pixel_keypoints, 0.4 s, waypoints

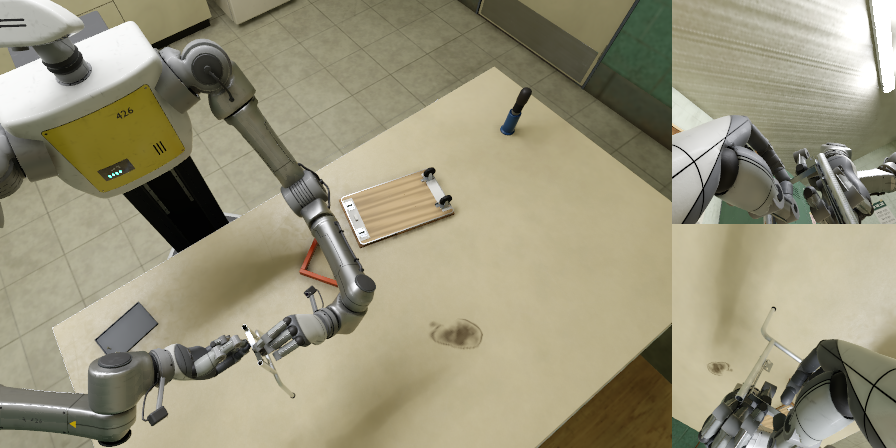R -175 235 815, 88 -42 22, 1 48 88, 4, tips 17 36 122, 18 66 124, 7 47 80, -11 43 71. L -158 250 807, -84 50 -21, 0 38 92, 0, tips 19 -45 121, 20 -56 122, 7 -49 67, -12 -47 60. Base. Camera 1894, -5 -47 -88

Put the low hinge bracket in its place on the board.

R360718509415669502418674508t499500500i500500500m500500500r500500499 L471640500t501483492i504517489m500500500r500500500 B500500500
